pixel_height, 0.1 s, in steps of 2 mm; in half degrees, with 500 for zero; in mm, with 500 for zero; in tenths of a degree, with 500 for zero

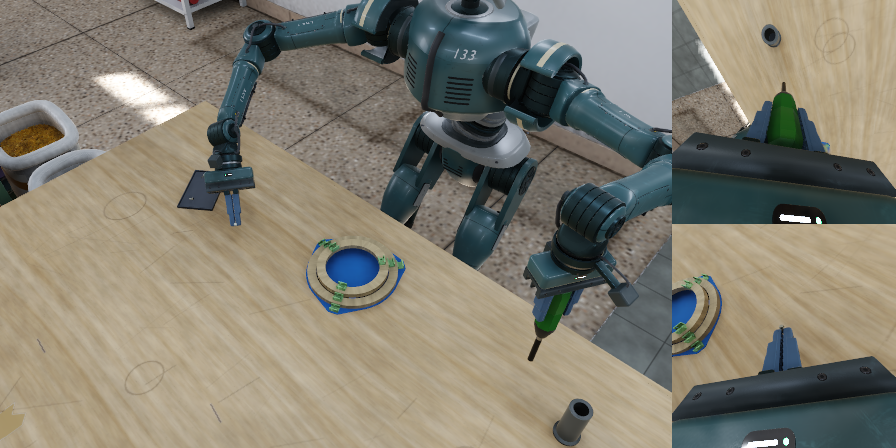R -266 924 919, 11 68 -73, -99 1 -15, 2. L 313 719 507, 0 100 -1, -97 0 -24, 33. Base. Camera 1759, -2 72 70, 100 3 0

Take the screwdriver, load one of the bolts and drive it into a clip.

R254222417482467495498 L523289521500508500467
